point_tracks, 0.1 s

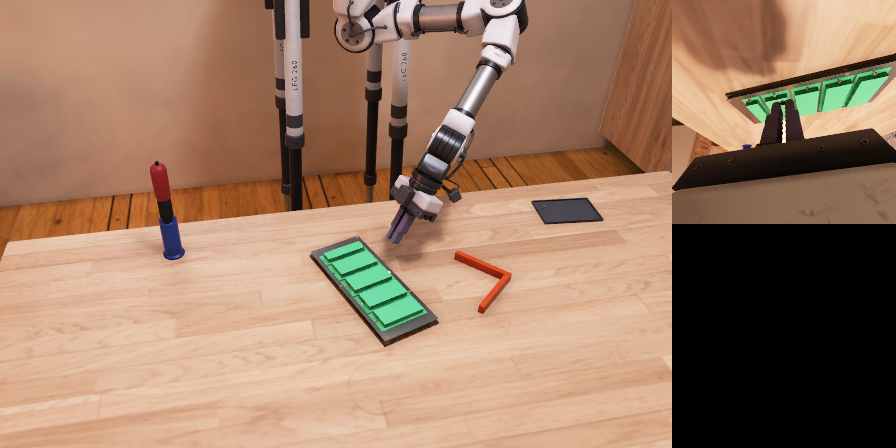R 127 26 1348, -44 84 31, 49 52 -70, 6. Base. Camera 894, 0 -81 -59
0: (420.4, 187.6, 1.310)
1: (390.2, 231.9, 1.357)
2: (396.8, 238.3, 1.339)
base: (0.000, 0.000, 0.000)

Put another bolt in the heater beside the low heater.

0: (386.4, 192.3, 1.275)
1: (368.3, 238.7, 1.338)
2: (373.2, 243.8, 1.324)
